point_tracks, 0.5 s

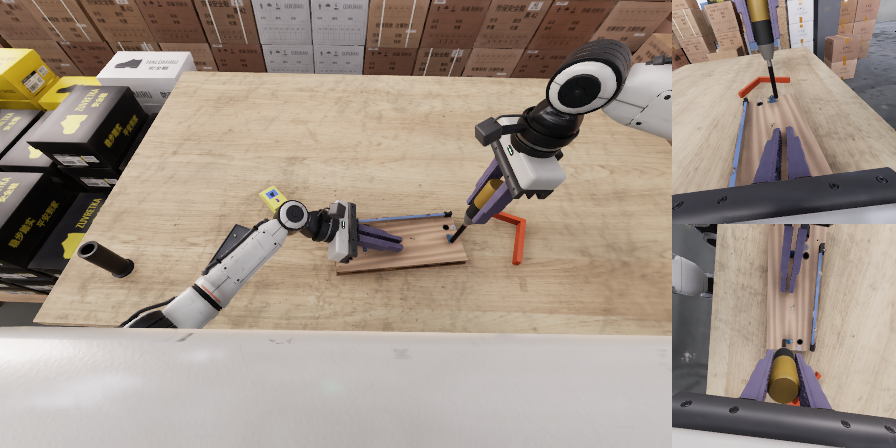R 279 -30 517, -1 52 86, 1 -86 52, 34. L 142 47 624, 90 23 36, -1 86 -52, 9. Base. Camera 596, 0 -52 -86
0: (513.2, 164.6, 0.414)
1: (481.0, 219.6, 0.503)
2: (473.5, 196.9, 0.530)
10: (350.1, 232.1, 0.581)
11: (395.6, 248.5, 0.616)
12: (394.3, 237.6, 0.631)
base: (0.000, 0.000, 0.000)

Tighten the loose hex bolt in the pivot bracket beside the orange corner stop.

0: (516.9, 151.6, 0.404)
1: (482.7, 207.9, 0.495)
2: (476.3, 189.3, 0.518)
10: (350.0, 232.7, 0.582)
11: (395.2, 249.3, 0.618)
12: (393.8, 238.2, 0.634)
